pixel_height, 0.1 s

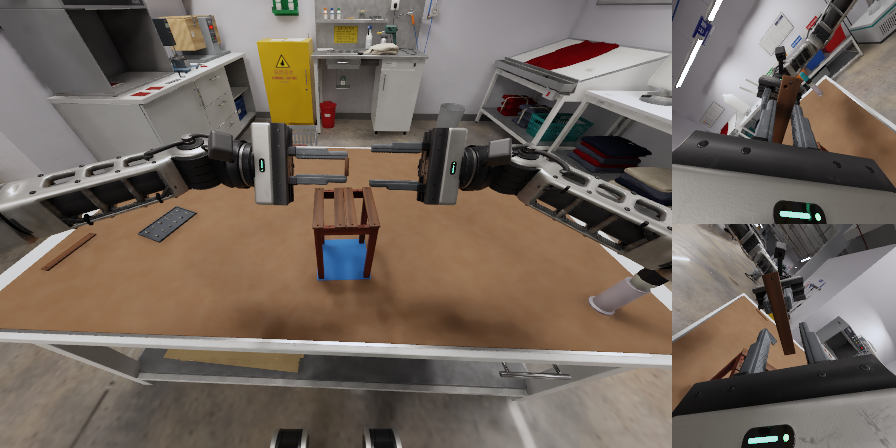R 67 182 319, -100 -1 4, 3 -87 50, 42. L 5 170 296, 100 0 -4, -2 86 -51, 22. Base. Head 0 44. Camera 527, 0 70 72, 100 0 0

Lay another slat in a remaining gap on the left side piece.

R377166345500500500500 L338166357500500500497 B500500500
